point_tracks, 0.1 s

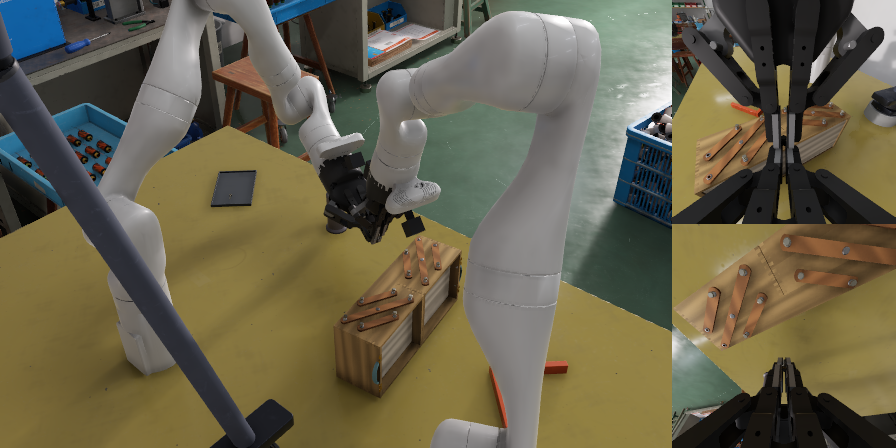R 74 2 1219, -11 59 80, -89 31 -35, 6. L 62 10 1256, 43 81 -39, -89 31 -34, 3. Camera 945, -4 -80 -60
0: (389.6, 180.0, 1.123)
1: (384.0, 221.8, 1.224)
2: (371.1, 226.4, 1.215)
10: (340.5, 175.6, 1.302)
11: (364.2, 230.6, 1.252)
12: (375.3, 226.6, 1.260)

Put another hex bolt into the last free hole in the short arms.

0: (389.8, 180.4, 1.124)
1: (384.3, 222.2, 1.225)
2: (371.3, 226.8, 1.216)
10: (340.5, 175.7, 1.302)
11: (358.4, 232.7, 1.248)
12: (381.1, 224.6, 1.264)
